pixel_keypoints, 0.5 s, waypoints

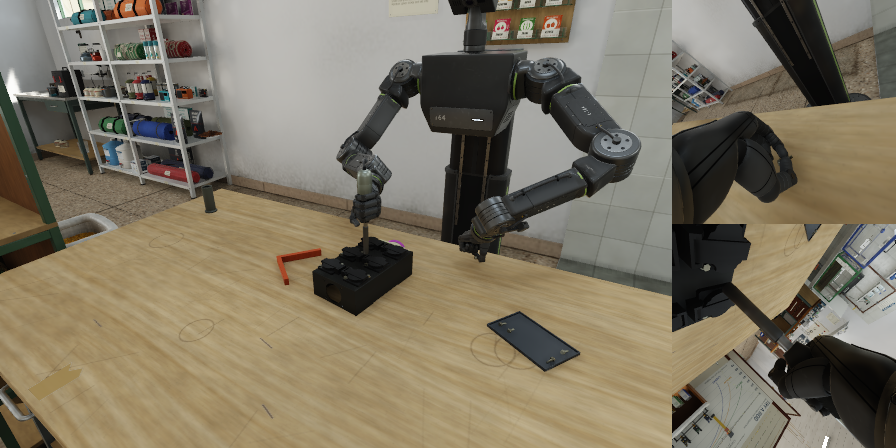R 28 -15 888, -77 38 -52, 64 44 -63, 0, tips 30 53 86, 16 30 59, 5 26 63, -7 23 60, -18 23 58. L 381 97 1072, 12 90 43, 16 41 -90, 0, tips 15 -33 90, 16 -45 91, 5 -37 56, -8 -35 51, -18 -34 45. Base. Camera 577, -5 -91 -42

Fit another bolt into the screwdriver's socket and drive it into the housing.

R549461500509486500514491500t499502499i499508489m500512482r498515486l498511478 L641492500642556498636548504t499498499i500502499m500500499r500500500l500500499 B500500500
